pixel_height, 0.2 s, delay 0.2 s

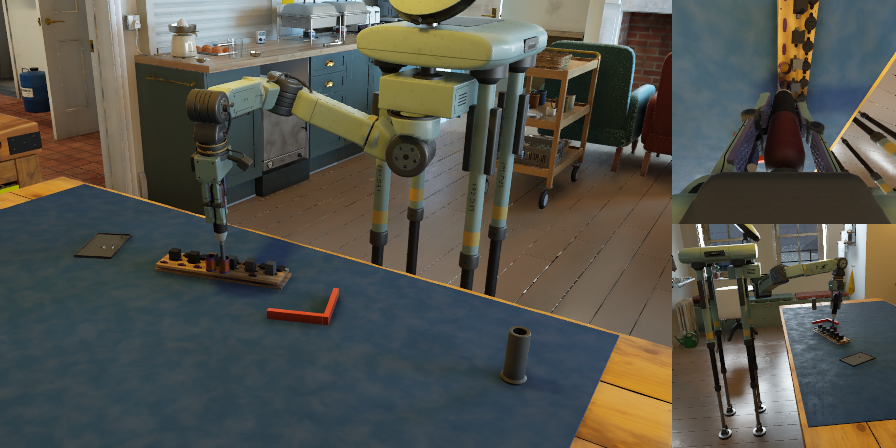R -249 527 1381, 3 99 14, 23 -15 96, 30. Base. Camera 707, 1 37 93, 100 -2 0

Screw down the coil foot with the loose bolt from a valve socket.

R213209181497501492470 B500500500
